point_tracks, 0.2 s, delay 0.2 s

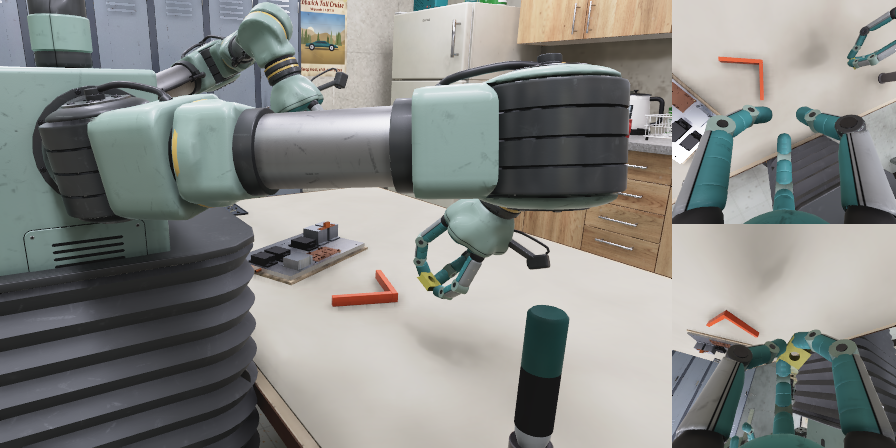R 149 80 740, -40 71 58, -78 7 -62, 13, tips 0 -5 145, 17 8 145, -17 9 145. L -26 -112 888, 40 91 12, 60 -17 -78, 33, tips 0 25 147, 21 -12 146, -21 -12 147. Base. Camera 421, 1 -96 -27
0: (482.9, 219.4, 0.670)
1: (443.7, 276.1, 0.750)
2: (428.9, 279.1, 0.730)
3: (0.000, -0.005, 0.145)
4: (0.017, 0.008, 0.145)
5: (-0.017, 0.009, 0.145)
10: (292.5, 95.3, 0.874)
11: (329.4, 155.1, 0.867)
12: (312.0, 163.1, 0.908)
13: (0.000, 0.025, 0.147)
14: (0.021, -0.012, 0.146)
15: (-0.021, -0.012, 0.147)
base: (0.000, 0.000, 0.000)

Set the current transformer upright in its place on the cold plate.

0: (439.7, 193.9, 0.736)
1: (395.7, 239.1, 0.818)
2: (385.7, 234.0, 0.812)
3: (0.000, 0.001, 0.142)
4: (0.006, 0.002, 0.139)
5: (-0.007, 0.002, 0.140)
10: (301.1, 103.9, 0.853)
11: (343.7, 162.2, 0.847)
12: (322.6, 172.9, 0.883)
14: (0.021, -0.012, 0.147)
